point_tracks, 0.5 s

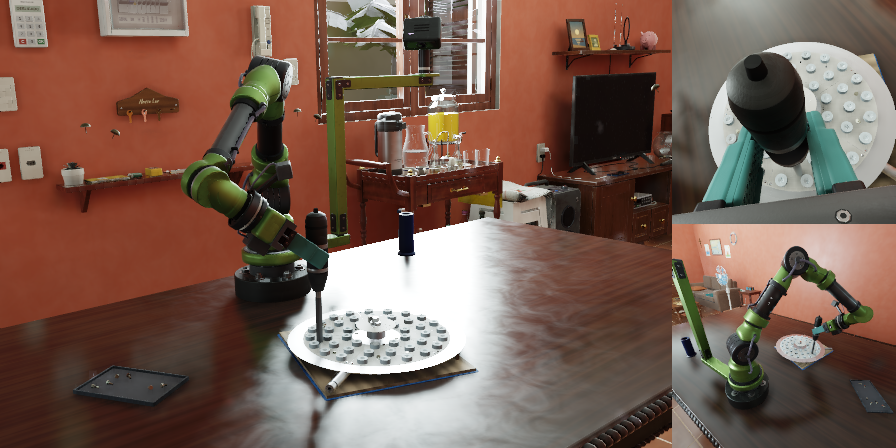R -36 52 1136, 75 52 42, 38 20 -91, 37. Camera 1228, -3 -98 -21
0: (255.8, 216.5, 1.086)
1: (307.5, 250.2, 1.162)
2: (319.4, 258.3, 1.111)

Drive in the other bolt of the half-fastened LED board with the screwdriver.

0: (255.9, 218.8, 1.090)
1: (311.4, 254.9, 1.149)
2: (315.6, 257.6, 1.131)
